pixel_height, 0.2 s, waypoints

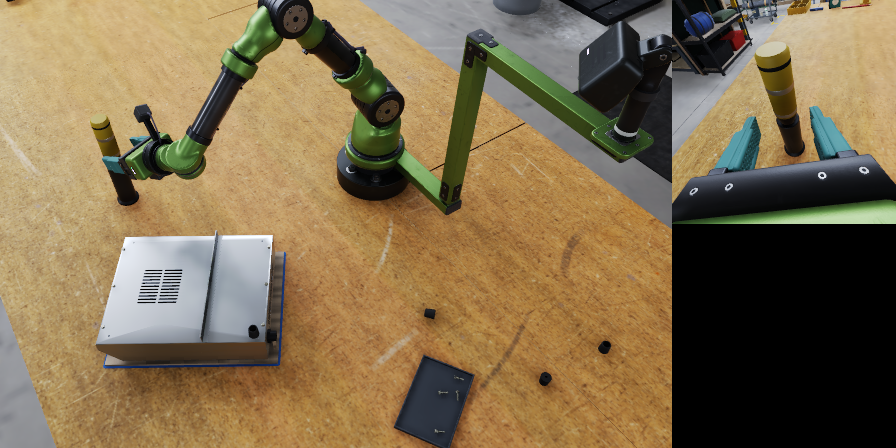R -435 835 920, -74 41 53, 58 0 82, 62. Camera 997, 0 75 66, 100 1 0

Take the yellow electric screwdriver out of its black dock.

R121152159500501500500
